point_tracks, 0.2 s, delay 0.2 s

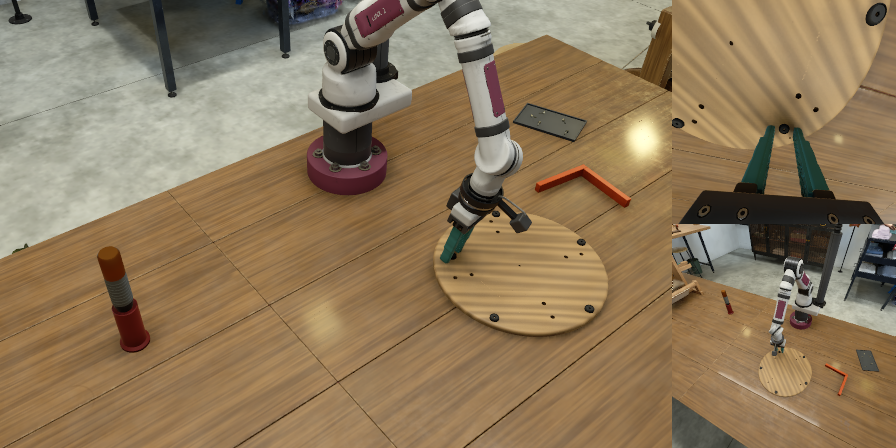R 212 49 1208, -16 63 76, -68 49 -55, 26. Camera 867, 1 -75 -67
0: (472.2, 207.2, 1.117)
1: (458.8, 243.4, 1.221)
2: (443.8, 256.5, 1.196)

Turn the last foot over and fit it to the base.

0: (472.1, 207.3, 1.118)
1: (458.5, 243.9, 1.221)
2: (444.0, 256.5, 1.197)
